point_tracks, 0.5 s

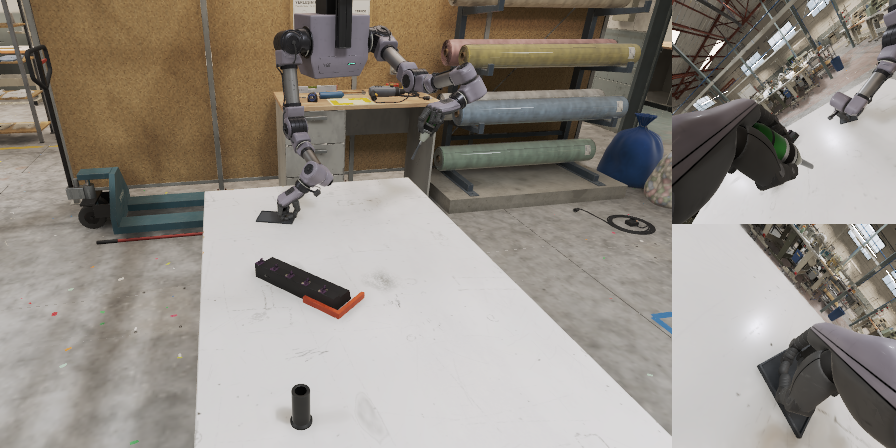R -194 -15 1865, -9 85 52, -93 11 -34, 0, tips 15 40 108, 21 51 109, 5 44 67, -12 41 60, -27 39 54. L 326 -336 1684, -38 88 29, 84 20 50, 28, tips 14 -25 124, 22 -68 125, 5 -68 125, -12 -43 56, -28 -40 51. Base. Camera 831, 2 -89 -45
0: (287.4, 192.6, 1.803)
1: (288.7, 218.9, 1.868)
2: (283.8, 219.5, 1.861)
3: (0.015, 0.040, 0.108)
4: (0.021, 0.051, 0.109)
5: (0.005, 0.044, 0.067)
6: (-0.012, 0.041, 0.060)
7: (-0.027, 0.039, 0.054)
10: (440.2, 97.9, 1.649)
11: (430.5, 131.8, 1.696)
12: (420.5, 127.8, 1.672)
13: (0.014, -0.025, 0.124)
14: (0.022, -0.068, 0.125)
15: (0.005, -0.068, 0.125)
16: (-0.012, -0.043, 0.056)
17: (-0.028, -0.040, 0.051)
base: (0.000, 0.000, 0.000)

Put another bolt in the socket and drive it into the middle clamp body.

0: (287.3, 187.4, 1.793)
1: (288.7, 214.1, 1.858)
2: (283.7, 214.6, 1.851)
3: (0.016, 0.044, 0.106)
4: (0.021, 0.048, 0.108)
6: (-0.011, 0.041, 0.060)
10: (440.3, 97.6, 1.648)
11: (429.1, 130.9, 1.691)
12: (422.1, 128.1, 1.674)
13: (0.019, -0.058, 0.112)
14: (0.021, -0.048, 0.118)
15: (0.005, -0.049, 0.117)
16: (-0.012, -0.042, 0.056)
17: (-0.027, -0.040, 0.051)
